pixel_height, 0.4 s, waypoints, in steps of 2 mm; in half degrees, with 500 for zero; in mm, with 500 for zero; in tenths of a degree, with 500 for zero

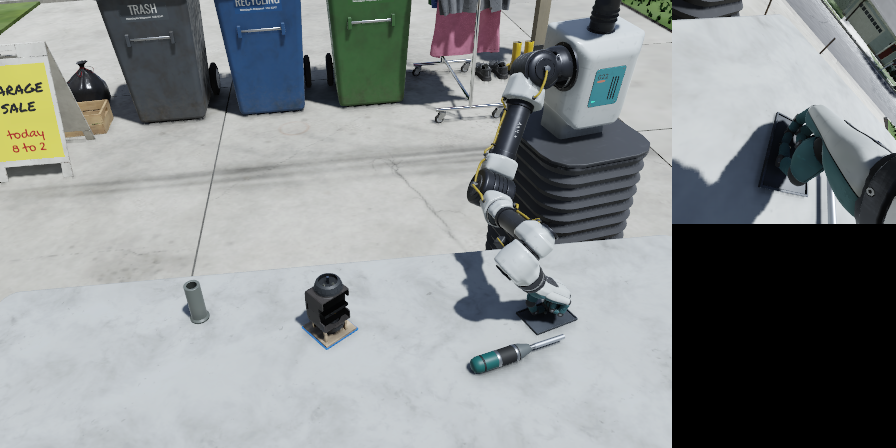R 435 992 986, 0 100 0, 98 0 21, 0, tips 18 41 104, 19 54 106, 7 45 63, -10 43 56, -22 41 51. Base. Camera 1750, -3 58 81, 100 6 0

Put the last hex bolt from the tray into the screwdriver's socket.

R545306396502516506500t502512493i502489493m500500501r500500500l501499501 B500500500
